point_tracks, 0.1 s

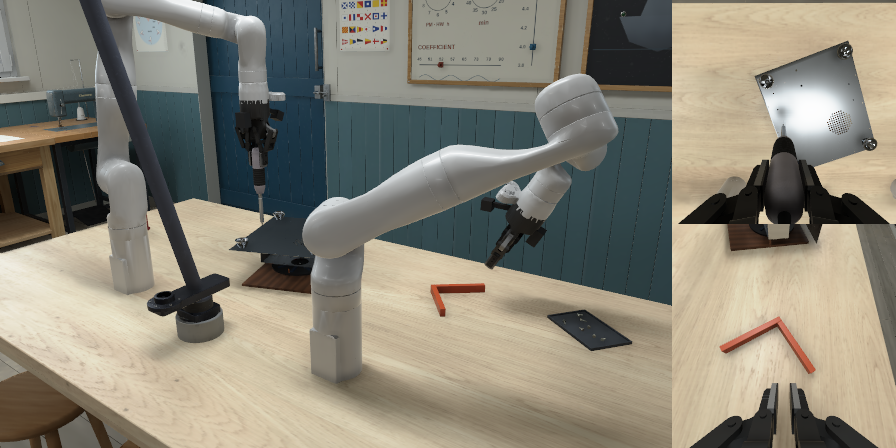R 363 76 1279, -37 74 56, 52 -33 79, 12. L -203 -175 1462, 2 95 31, 79 17 -58, 31. Camera 599, -2 -95 -31
0: (523.5, 217.0, 1.212)
1: (492.1, 259.1, 1.266)
2: (496.3, 253.8, 1.292)
10: (253.9, 109.1, 1.425)
11: (264.0, 156.8, 1.447)
12: (250.0, 154.8, 1.477)

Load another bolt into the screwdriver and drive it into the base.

0: (542.5, 221.4, 1.198)
1: (516.0, 268.0, 1.246)
2: (519.5, 262.5, 1.271)
10: (253.6, 108.7, 1.425)
11: (262.5, 156.2, 1.449)
12: (251.2, 154.7, 1.473)
